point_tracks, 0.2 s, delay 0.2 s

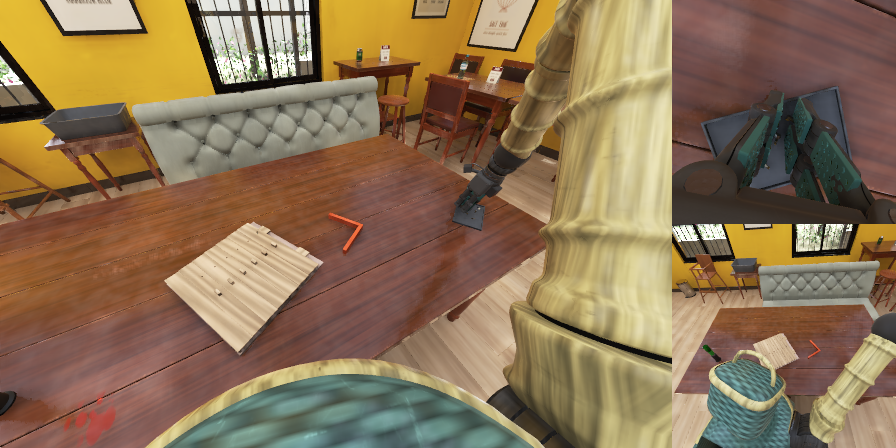R 476 -73 830, -12 56 82, 87 -33 36, 14. Base. Camera 552, 0 -72 -69
0: (485.2, 180.1, 0.731)
1: (460.3, 204.7, 0.824)
2: (466.5, 201.9, 0.836)
base: (0.000, 0.000, 0.000)

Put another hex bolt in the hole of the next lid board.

0: (484.9, 181.1, 0.733)
1: (460.1, 205.5, 0.826)
2: (466.3, 202.6, 0.838)
